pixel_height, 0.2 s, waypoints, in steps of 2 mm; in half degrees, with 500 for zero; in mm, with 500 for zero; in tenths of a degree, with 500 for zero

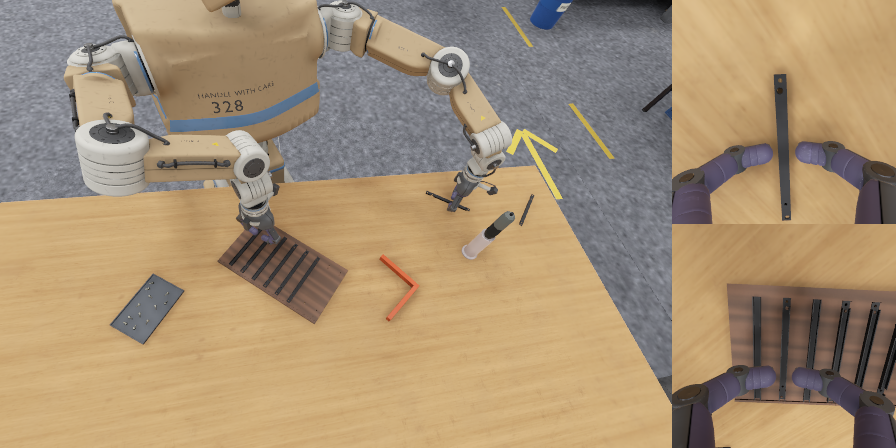R -102 802 406, 0 100 0, 86 0 -51, 13, tips 0 -15 130, 0 14 131. L 485 873 603, 0 100 0, -40 0 -91, 18, tips 0 18 130, 0 -17 131. Base. Camera 1637, 11 86 49, 99 -12 0

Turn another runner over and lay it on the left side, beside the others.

R259236417500500500499t500500500i500501500 L449203379500500500501t500500500i500500500
